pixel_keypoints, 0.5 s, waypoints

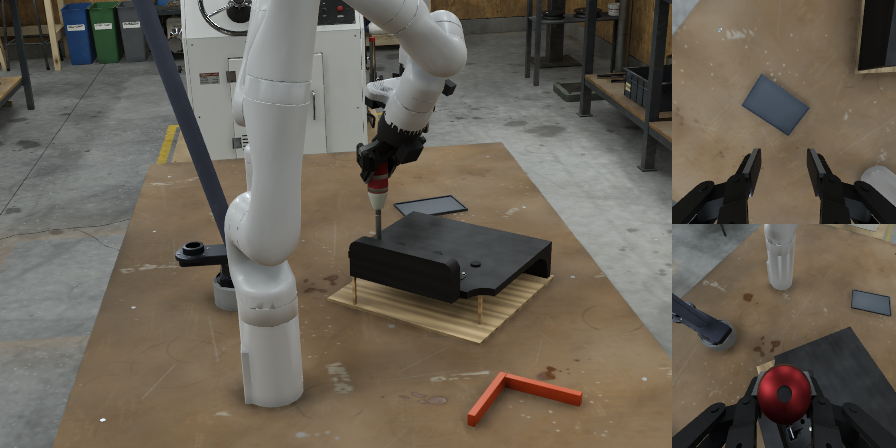R 77 -98 1670, -28 58 77, 85 -23 48, 37. L 181 -220 2100, 4 92 38, -62 32 -71, 50. Camera 814, -4 -92 -38

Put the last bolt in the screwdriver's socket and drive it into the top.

R563357501531427503552418500 L579274500
